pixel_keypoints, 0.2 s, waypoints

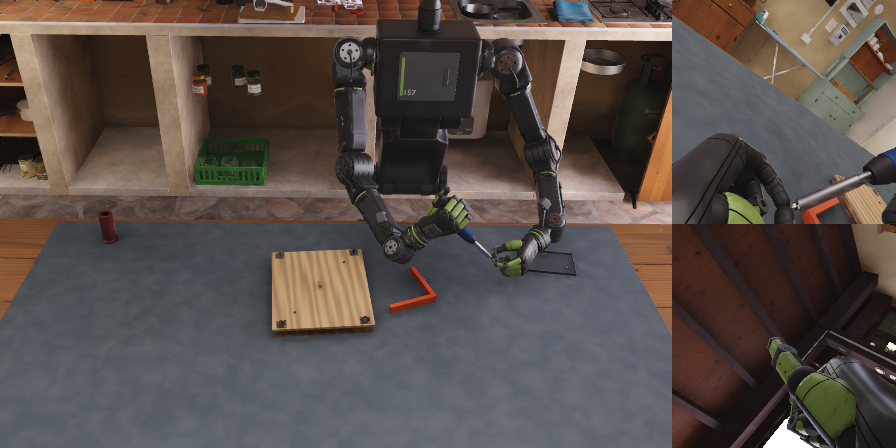R 310 -81 1715, 64 -75 16, 33 7 -94, 0, tips 65 95 80, 22 41 65, 5 42 70, -12 39 72, -29 44 70. L 403 94 1816, -98 18 7, -5 -58 81, 0, tips 18 -39 106, 19 -53 108, 6 -43 71, -10 -41 64, -21 -39 58. Base. Camera 1201, 1 -82 -57

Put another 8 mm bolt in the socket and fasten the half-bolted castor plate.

R593504500621450500625450500t499500499i500501496m500501495r500501496l500500499 L696539500t500498499i500500499m500500499r500500500l500500500 B500500500
